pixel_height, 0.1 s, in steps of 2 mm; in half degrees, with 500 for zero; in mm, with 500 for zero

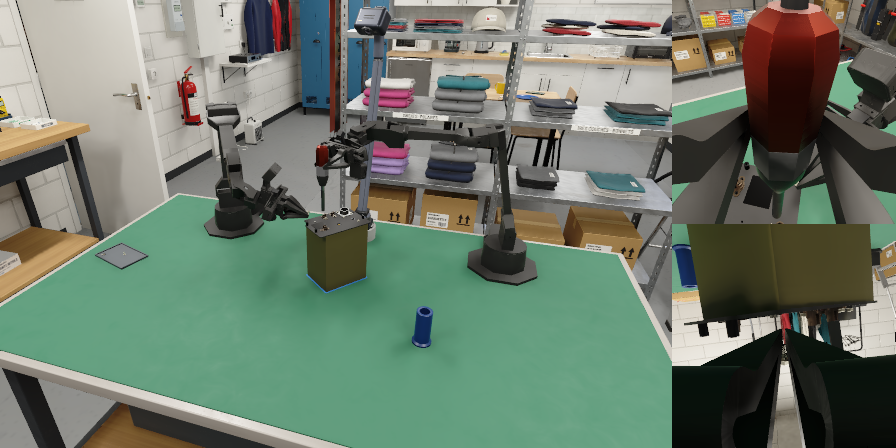R -87 541 1127, 94 30 -17, 20 -6 98, 2. L -36 400 1136, -69 30 -66, -69 2 73, 33. Camera 1507, 0 45 89, 100 0 0

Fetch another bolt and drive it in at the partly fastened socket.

R305216479499501499498 L314158562500501501490
